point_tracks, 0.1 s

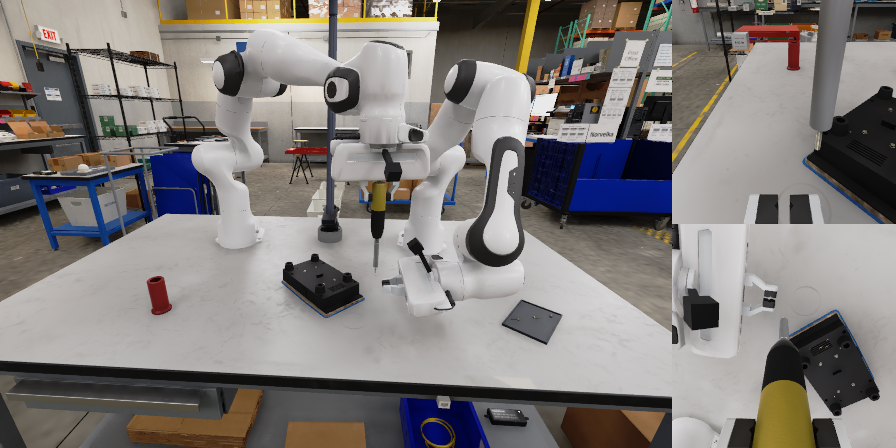R 91 -61 655, 0 94 34, -99 4 -10, 30. L 118 141 704, -99 9 10, 6 -33 94, 6. Camera 487, 1 -94 -34
0: (380.5, 135.7, 0.614)
1: (389.2, 193.9, 0.657)
2: (366.1, 194.6, 0.652)
10: (440.5, 280.9, 0.692)
11: (386.1, 281.8, 0.716)
12: (387.1, 287.8, 0.691)

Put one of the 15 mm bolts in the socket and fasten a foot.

0: (368.7, 132.4, 0.648)
1: (371.2, 188.2, 0.689)
2: (362.1, 188.5, 0.687)
10: (445.5, 279.3, 0.689)
11: (390.6, 279.7, 0.715)
12: (391.9, 286.2, 0.688)
